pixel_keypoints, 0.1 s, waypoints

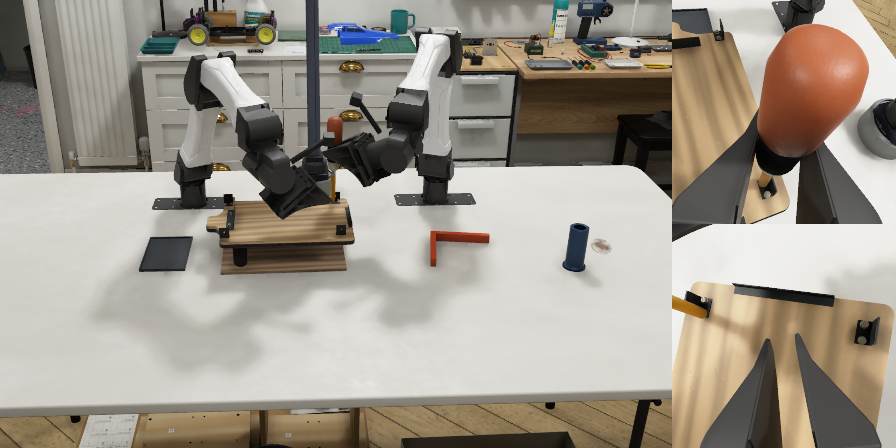R -22 -56 1673, 55 54 64, 41 49 -77, 16. L -12 -160 1742, -83 26 49, 37 -41 84, 29. Camera 835, 0 -90 -44

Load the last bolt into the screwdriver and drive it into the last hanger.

R455408500485451500492463500 L541363500497385498490394503
